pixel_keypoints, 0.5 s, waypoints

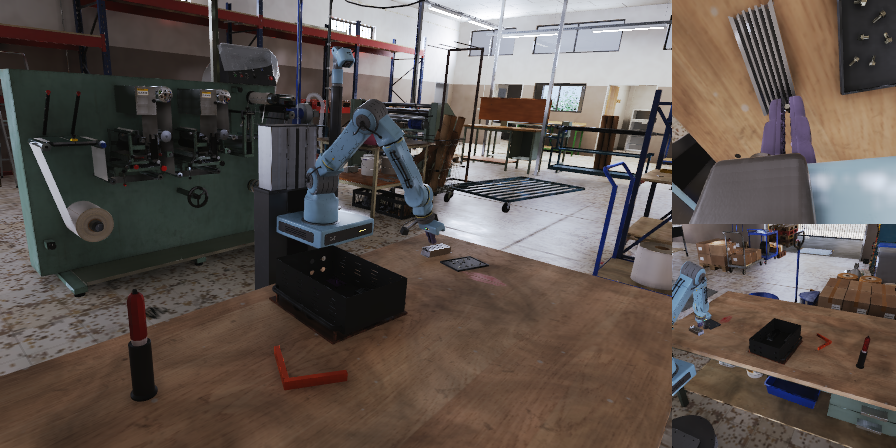R 361 59 1628, 34 83 44, 46 26 -85, 6. Base. Camera 559, 4 -96 -28

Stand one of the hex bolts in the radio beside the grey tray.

R586485501593524499595525505 B500500500
